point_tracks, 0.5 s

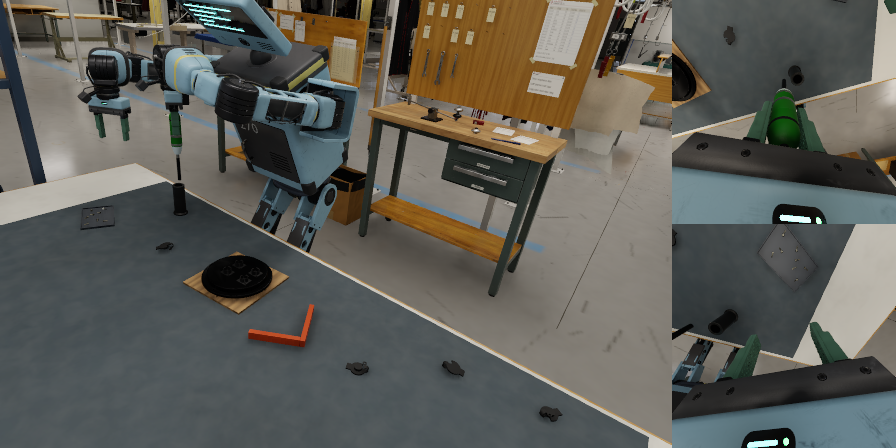R -715 -286 1353, -9 88 47, -99 -14 7, 70. L -496 -294 1299, -9 88 47, -37 -47 80, 33. Base. Camera 1466, 10 -88 -47
0: (107.3, 96.3, 1.297)
1: (126.4, 136.1, 1.350)
2: (100.0, 132.5, 1.356)
10: (171.2, 88.2, 1.243)
11: (174.1, 125.7, 1.321)
12: (175.1, 130.6, 1.278)
base: (0.000, 0.000, 0.000)

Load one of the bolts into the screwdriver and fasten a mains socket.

0: (94.2, 126.1, 1.294)
1: (113.8, 164.8, 1.347)
2: (87.4, 161.1, 1.353)
10: (181.0, 98.6, 1.163)
11: (184.0, 139.5, 1.228)
12: (184.6, 141.7, 1.212)
